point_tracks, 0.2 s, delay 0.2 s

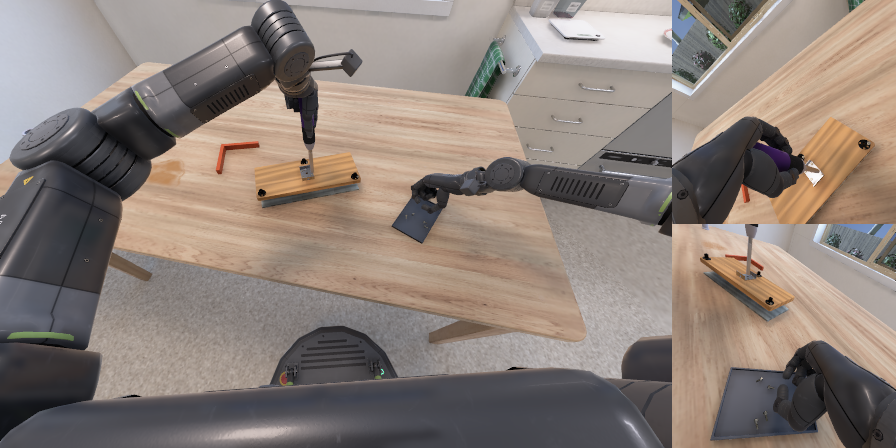R 239 -51 650, -28 63 72, -54 -73 43, 2, tips 17 35 106, 18 59 107, 6 43 74, -10 40 66, -22 39 60. L -64 -235 546, -4 56 83, -3 82 -56, 22, tips 18 -26 124, 23 -62 124, 6 -64 125, -10 -43 56, -22 -42 51. Base. Head -3 53. Camera 557, 0 -53 -85
0: (444.6, 172.2, 0.563)
1: (421.0, 208.0, 0.645)
2: (415.8, 202.8, 0.654)
3: (0.017, 0.035, 0.106)
4: (0.018, 0.059, 0.107)
5: (0.006, 0.043, 0.074)
6: (-0.010, 0.040, 0.066)
7: (-0.022, 0.039, 0.060)
10: (304.9, 69.7, 0.447)
11: (307.7, 130.7, 0.534)
12: (309.4, 120.6, 0.558)
13: (0.018, -0.026, 0.124)
14: (0.023, -0.062, 0.124)
15: (0.006, -0.064, 0.125)
16: (-0.010, -0.043, 0.056)
17: (-0.022, -0.042, 0.051)
base: (0.000, 0.000, 0.000)
head: (-0.059, 0.922)

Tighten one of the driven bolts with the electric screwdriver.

0: (444.5, 172.1, 0.563)
1: (420.9, 207.9, 0.645)
2: (415.7, 202.8, 0.654)
3: (0.018, 0.035, 0.106)
7: (-0.021, 0.039, 0.060)
10: (304.8, 76.4, 0.458)
11: (308.2, 133.3, 0.549)
12: (309.3, 126.8, 0.565)
13: (0.017, -0.049, 0.117)
14: (0.021, -0.052, 0.121)
15: (0.006, -0.052, 0.120)
17: (-0.021, -0.041, 0.051)
